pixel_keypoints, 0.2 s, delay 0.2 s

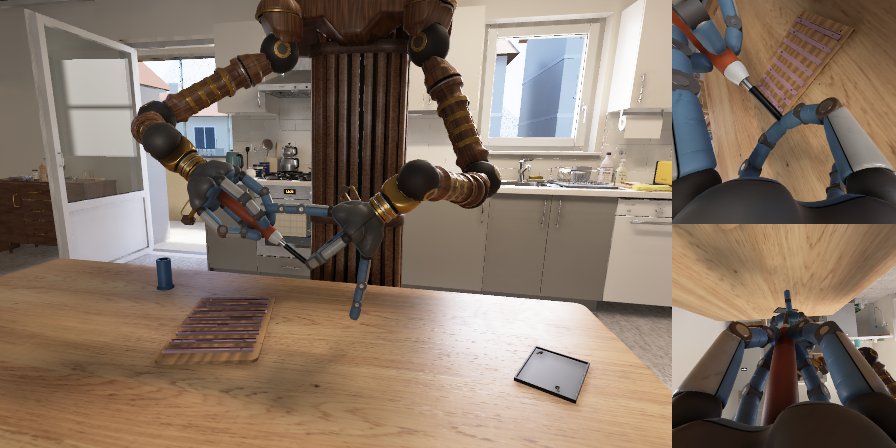R -157 5 795, 76 64 -7, 61 -68 41, 21, tips 0 -20 179, 21 -2 178, 3 21 177, -20 2 177. L -58 85 791, -78 60 18, 13 -13 98, 0, tips 0 8 163, 141 0 162, 0 -8 163, -141 0 162. Base. Camera 408, 1 -98 -20

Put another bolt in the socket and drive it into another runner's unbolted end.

R383447500421508503430495496t501528482i457502467m499460470r538498472 L518509499t500500500i500500499m500501500r500500500 B500500500
